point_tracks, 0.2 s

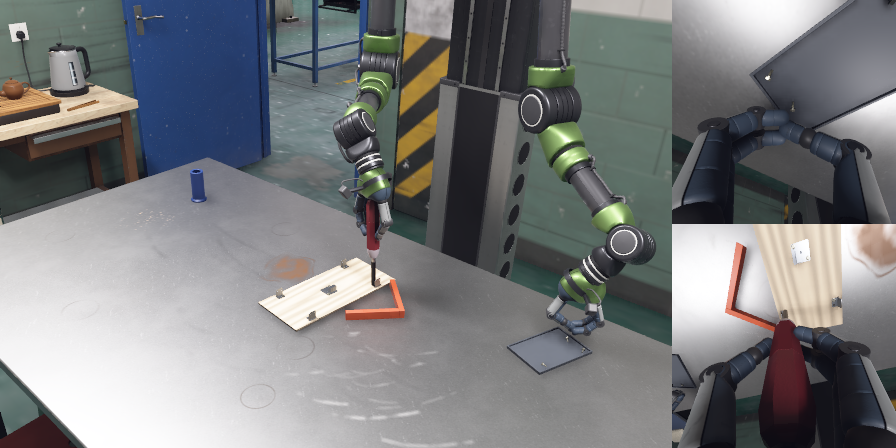R 87 16 1446, 3 90 44, -55 -35 76, 19, tips 0 -18 144, 12 19 146, -12 18 145. L 504 228 1348, 1 86 50, -98 -8 16, 0, tips 0 4 129, 12 -4 130, -12 -4 130. Base. Camera 836, 2 -89 -46
0: (372.8, 181.5, 1.394)
1: (378.0, 233.1, 1.432)
2: (368.0, 227.0, 1.461)
3: (0.000, -0.018, 0.144)
4: (0.012, 0.019, 0.146)
5: (-0.012, 0.018, 0.145)
10: (581.7, 283.9, 1.287)
11: (566.1, 329.2, 1.349)
12: (575.9, 330.2, 1.346)
13: (0.000, 0.004, 0.129)
14: (0.012, -0.004, 0.130)
15: (-0.012, -0.004, 0.130)
base: (0.000, 0.000, 0.000)

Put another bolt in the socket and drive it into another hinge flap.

0: (358.1, 179.7, 1.414)
1: (368.0, 230.0, 1.449)
2: (362.1, 227.4, 1.469)
3: (0.000, 0.000, 0.137)
4: (0.012, 0.001, 0.139)
5: (-0.012, 0.003, 0.140)
10: (580.3, 285.9, 1.293)
11: (564.6, 331.0, 1.354)
12: (574.1, 331.5, 1.353)
13: (0.000, 0.002, 0.128)
14: (0.012, -0.001, 0.129)
15: (-0.012, -0.002, 0.128)
